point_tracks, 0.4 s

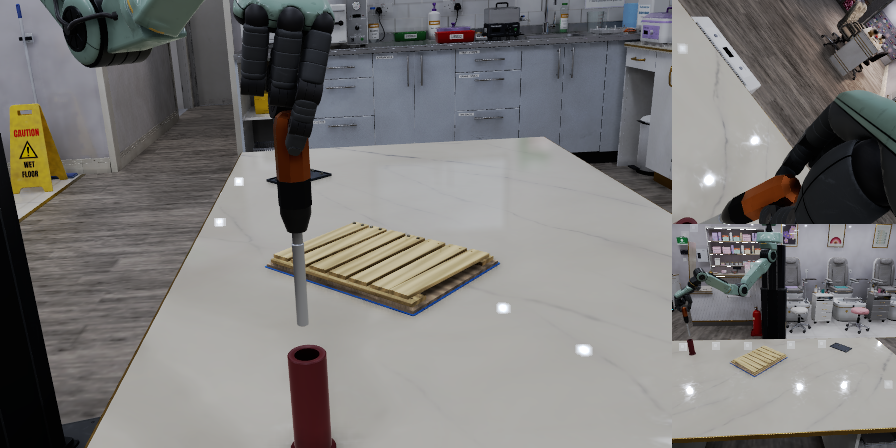R -42 -84 596, -8 97 24, 28 25 -93, 11, tips 20 36 148, 21 78 150, 9 54 76, -13 51 68. Base. Camera 445, -5 -95 -32
0: (296.5, -12.0, 0.567)
1: (284.3, 127.4, 0.610)
2: (291.9, 131.5, 0.581)
3: (0.020, 0.036, 0.148)
4: (0.021, 0.078, 0.150)
5: (0.009, 0.054, 0.076)
6: (-0.013, 0.051, 0.068)
base: (0.000, 0.000, 0.000)

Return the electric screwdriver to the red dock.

0: (296.3, -13.2, 0.567)
1: (285.5, 127.0, 0.605)
2: (290.3, 129.6, 0.586)
3: (0.022, 0.049, 0.144)
4: (0.023, 0.065, 0.147)
6: (-0.013, 0.052, 0.068)
